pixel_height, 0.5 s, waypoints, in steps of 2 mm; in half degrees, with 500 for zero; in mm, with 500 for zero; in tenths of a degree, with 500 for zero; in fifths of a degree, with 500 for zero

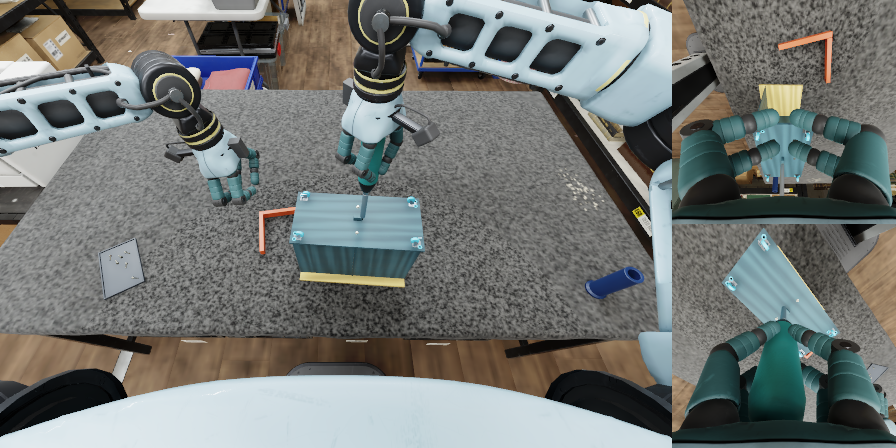R 52 323 313, 1 100 3, -71 2 -70, 7, tips 22 -11 128, 19 12 129, -19 4 126, -19 -8 127. L -171 415 332, 21 98 -1, 7 0 100, 8, tips 19 12 109, 19 -12 109, -19 -12 110, -19 12 110. Base. Head 0 58. Camera 1435, 0 85 53, 100 0 0

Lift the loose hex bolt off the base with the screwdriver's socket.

R366164556500500500493t496519490i500468478m500476483r500527482 L248191510t500500500i500501500m500500500r500500500 B500500500
